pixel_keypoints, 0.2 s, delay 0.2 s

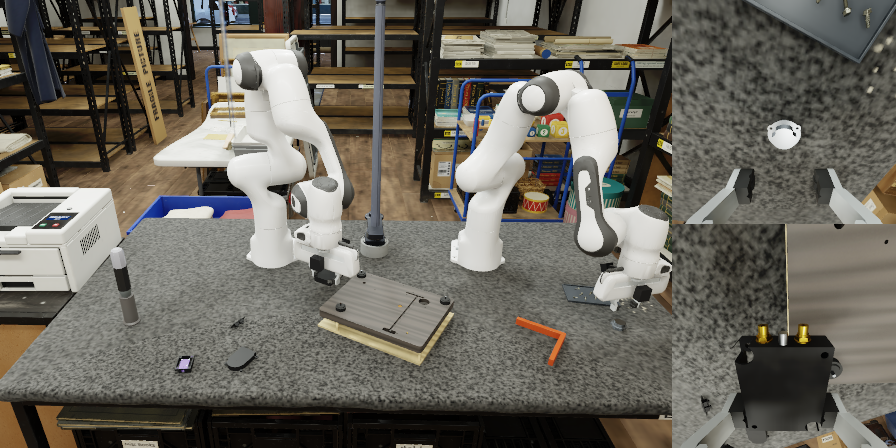R -28 147 1401, 0 90 44, 83 25 -50, 54. L 798 223 1371, 0 90 43, 98 -10 20, 48. Camera 879, 0 -90 -44

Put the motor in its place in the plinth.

R520512533510562530528571535 L797563500
